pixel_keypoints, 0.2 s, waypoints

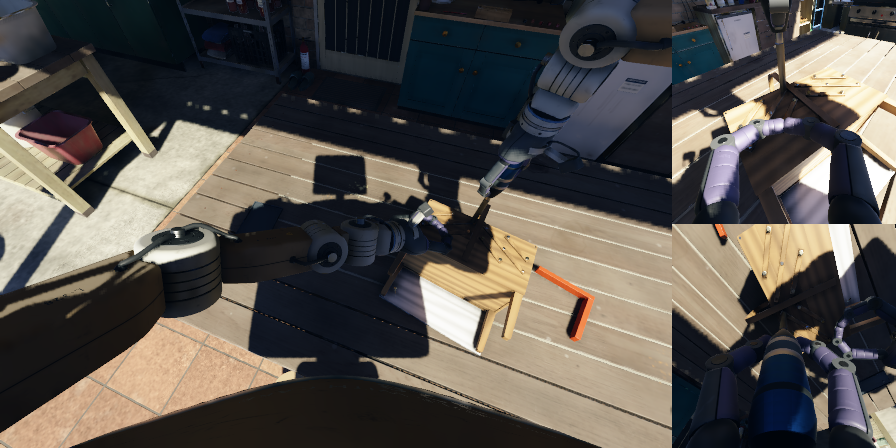R 320 -73 567, 0 56 83, -87 41 -28, 22, tips 0 -20 145, 0 18 146. L 236 10 614, 84 -9 53, 41 75 -52, 0, tips 0 6 129, 0 -5 130. Base. Head 0 55. Camera 692, 0 -57 -82

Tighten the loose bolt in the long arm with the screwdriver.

R689374502660441498650448505t500521490i500469484 L567514500t500498498i500504497
